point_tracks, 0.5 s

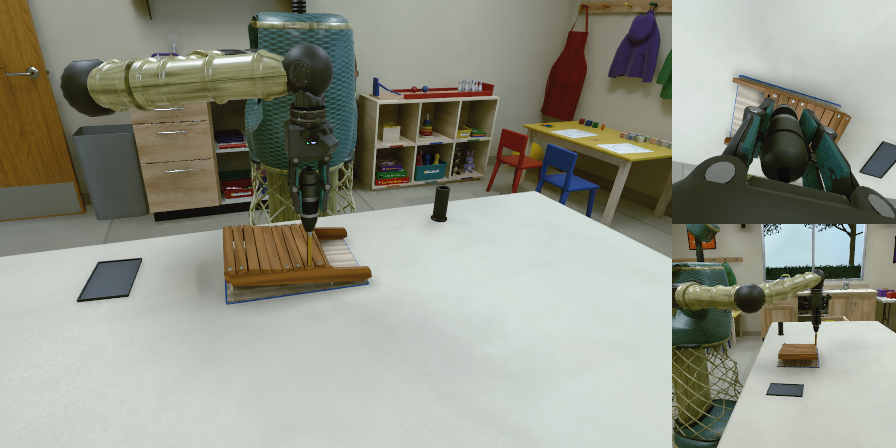R -52 -48 782, -2 90 44, -97 10 -24, 35. Base. Camera 517, 2 -89 -45
0: (307.3, 136.4, 0.729)
1: (322.0, 197.0, 0.789)
2: (293.8, 199.4, 0.776)
base: (0.000, 0.000, 0.000)

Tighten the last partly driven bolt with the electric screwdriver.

0: (307.9, 138.7, 0.731)
1: (319.9, 199.3, 0.789)
2: (296.8, 201.2, 0.779)
